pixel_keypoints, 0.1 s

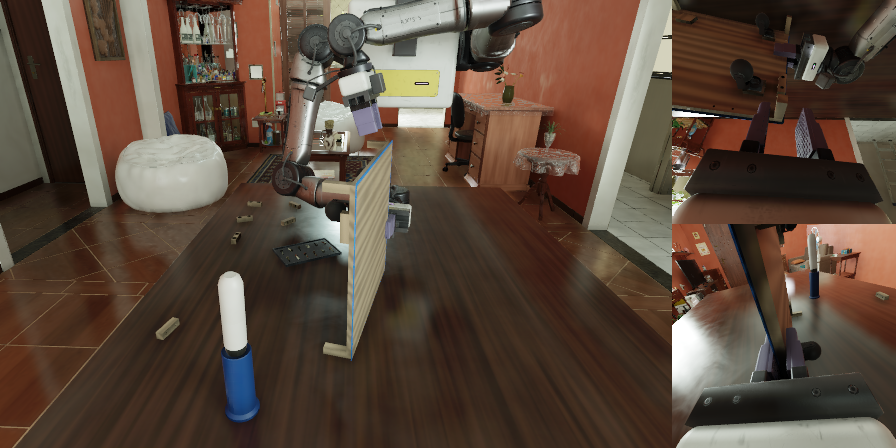R 103 9 884, -28 35 -89, -96 -11 25, 10. L 68 -198 829, 28 91 29, 29 -37 88, 34. Base. Camera 466, 1 -92 -39

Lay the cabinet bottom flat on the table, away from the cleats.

R555477499551506501541505498 L519275503 B500500500
